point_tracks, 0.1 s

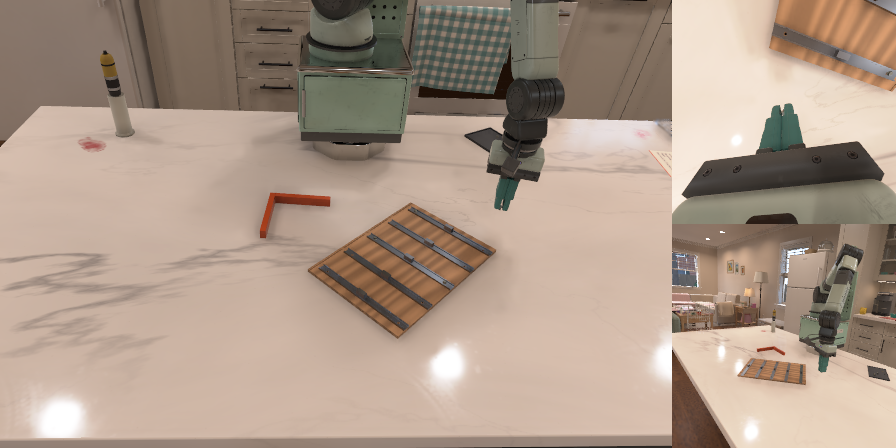R 337 -45 1007, -4 78 63, -96 -21 19, 4. Camera 649, 4 -78 -62
0: (517.5, 149.0, 0.932)
1: (507.4, 201.9, 1.004)
2: (495.1, 199.4, 1.009)

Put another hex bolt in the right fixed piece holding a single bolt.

0: (512.3, 164.0, 0.904)
1: (501.6, 217.4, 0.976)
2: (491.2, 215.4, 0.980)
